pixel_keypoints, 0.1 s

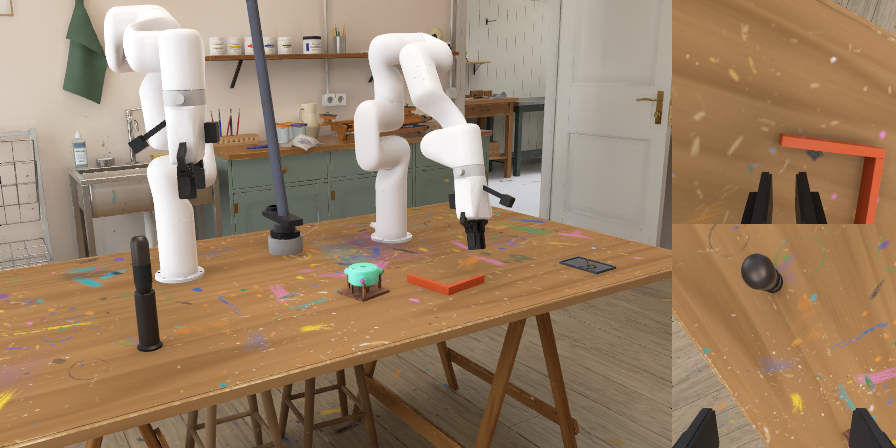R -269 -70 1199, 3 97 24, -3 -24 97, 86. L 341 37 1562, 9 99 -7, -65 0 -76, 16. Camera 516, -3 -97 -24

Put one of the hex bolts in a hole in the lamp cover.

R351347500 L653445515654516511663516509
